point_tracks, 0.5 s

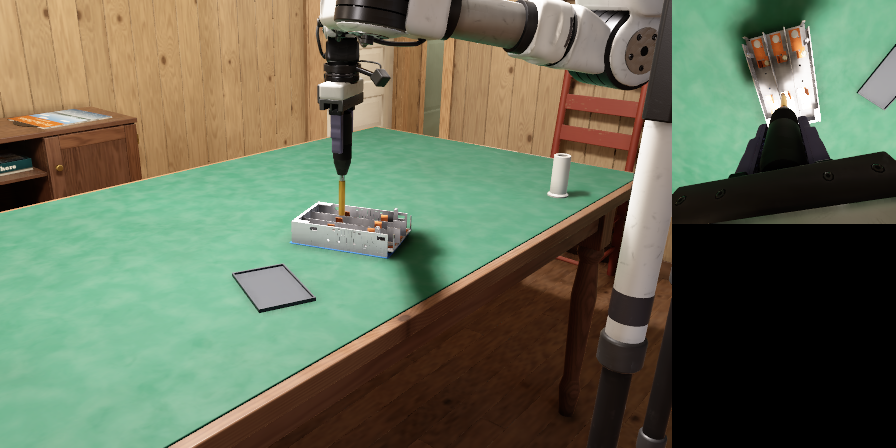R 12 -154 1198, 0 94 35, -38 32 -87, 36. Base. Camera 1224, 0 -94 -35
0: (341.3, 79.9, 1.156)
1: (346.3, 140.1, 1.223)
2: (335.5, 146.3, 1.174)
base: (0.000, 0.000, 0.000)

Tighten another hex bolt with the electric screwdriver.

0: (341.9, 86.0, 1.161)
1: (343.5, 147.7, 1.212)
2: (339.7, 150.0, 1.194)
